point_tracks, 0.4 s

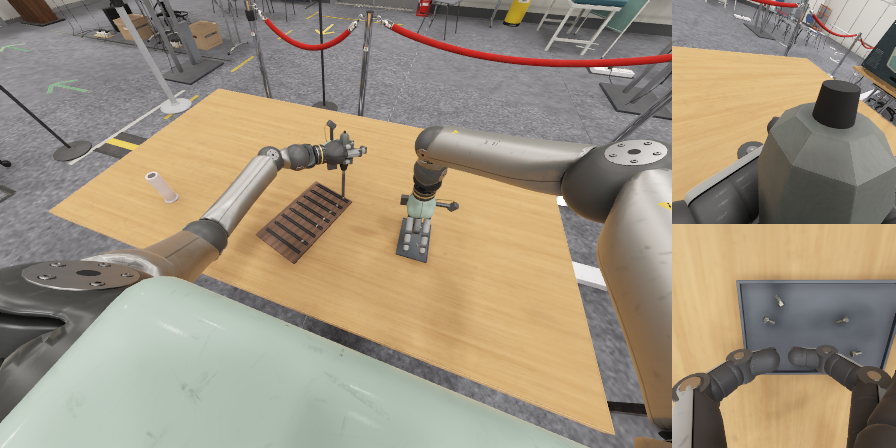R 258 6 738, 12 60 79, -25 79 -56, 6, tips 0 -13 129, 23 102 129, 0 11 131, -23 102 129. L 93 -254 762, 90 -23 36, 43 51 -75, 0, tips 0 -5 137, 23 33 50, 0 16 75, -23 33 49. Base. Head 20 55. Camera 639, 0 -57 -82
0: (420.8, 199.7, 0.644)
1: (414.4, 221.7, 0.745)
2: (413.9, 228.0, 0.731)
3: (0.000, -0.013, 0.129)
4: (0.023, 0.102, 0.129)
5: (0.000, 0.011, 0.131)
6: (-0.023, 0.102, 0.129)
10: (330.0, 152.1, 0.720)
11: (364.0, 148.5, 0.755)
12: (360.9, 147.0, 0.770)
13: (0.000, -0.005, 0.137)
14: (0.023, 0.033, 0.050)
15: (0.000, 0.016, 0.075)
16: (-0.023, 0.033, 0.049)
base: (0.000, 0.000, 0.000)
head: (0.354, 0.959)

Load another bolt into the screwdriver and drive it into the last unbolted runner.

0: (424.6, 197.9, 0.646)
1: (418.7, 222.7, 0.742)
2: (414.0, 227.2, 0.732)
5: (0.000, 0.011, 0.130)
6: (-0.023, 0.102, 0.130)
10: (330.0, 151.8, 0.719)
11: (364.0, 148.4, 0.755)
12: (360.9, 146.9, 0.769)
13: (0.000, -0.018, 0.130)
14: (0.019, -0.012, 0.021)
15: (0.004, -0.010, 0.019)
16: (-0.019, -0.014, 0.019)
